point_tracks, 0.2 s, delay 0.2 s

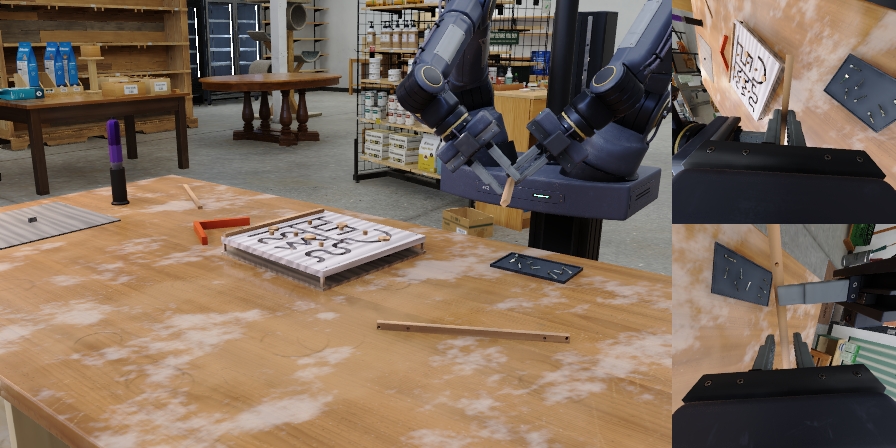R 301 -76 1161, 68 73 -1, 67 -63 -39, 26. L 333 -91 1214, -67 63 39, 68 74 -2, 8. Base. Camera 431, 0 -96 -27
0: (458.7, 130.4, 1.162)
1: (494.8, 188.4, 1.171)
2: (514.8, 171.5, 1.152)
10: (567.2, 129.7, 1.166)
11: (519.8, 179.5, 1.214)
12: (509.6, 168.5, 1.214)
base: (0.000, 0.000, 0.000)

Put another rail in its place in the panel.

0: (458.6, 130.6, 1.162)
1: (500.3, 183.8, 1.165)
2: (509.0, 176.4, 1.157)
10: (567.1, 129.7, 1.167)
11: (518.3, 177.9, 1.214)
12: (511.0, 170.0, 1.214)
